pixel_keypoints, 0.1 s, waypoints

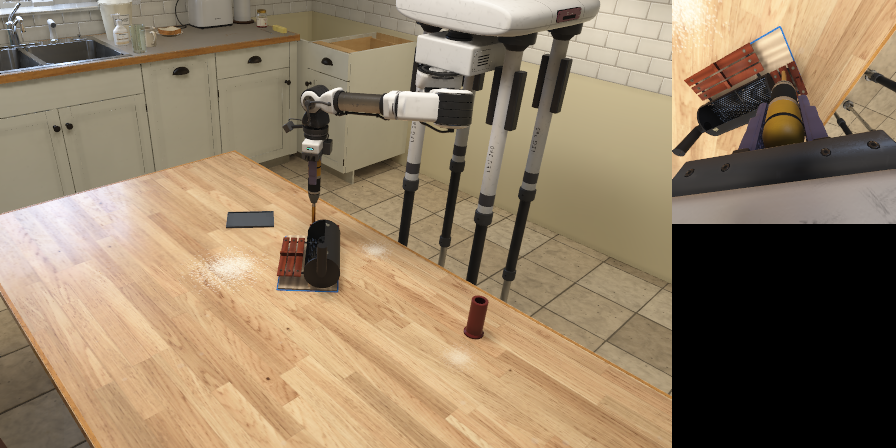R -60 -132 1580, -4 87 50, 22 -48 85, 36. Base. Camera 891, 4 -87 -50

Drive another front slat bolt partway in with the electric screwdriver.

R479367498477429508479424489 B500501500
